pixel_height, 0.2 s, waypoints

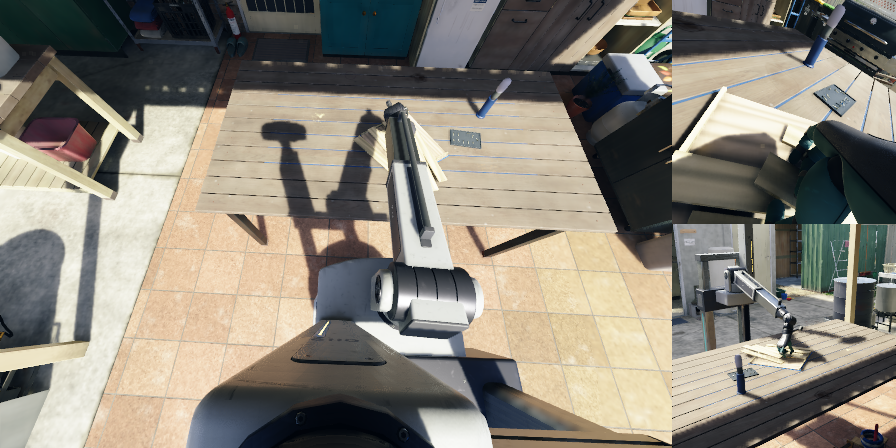R 315 865 799, -11 97 19, 98 7 21, 24, tips 16 18 106, 16 78 105, 6 36 87, -9 32 79, -18 32 71. Base. Camera 884, 0 93 36, 100 0 0

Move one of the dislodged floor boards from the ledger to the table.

R399135019500500500494t500504498i500496500m500499499r500500500l501500500 B500500500
